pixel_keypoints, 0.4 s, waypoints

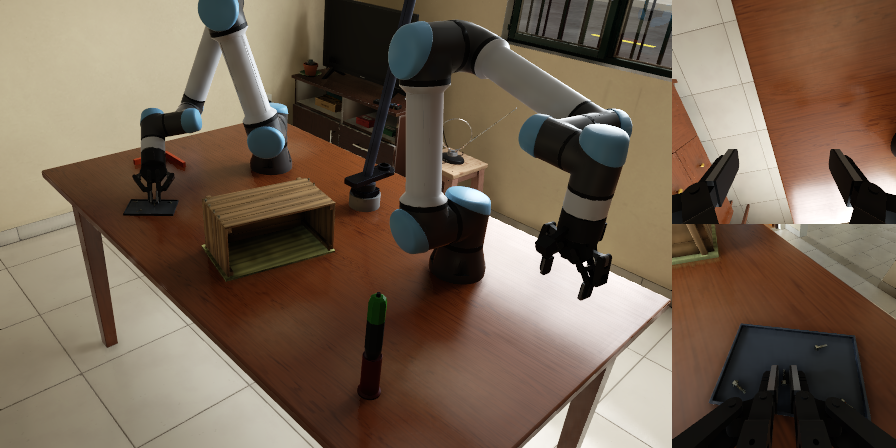R -566 -88 1830, 13 93 -33, -98 7 -19, 11. L 429 106 1105, -4 87 50, -50 -45 74, 84. Camera 1638, 4 -87 -49

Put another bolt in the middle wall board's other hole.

R318405500325456500312457499 L740500500705561501748603500
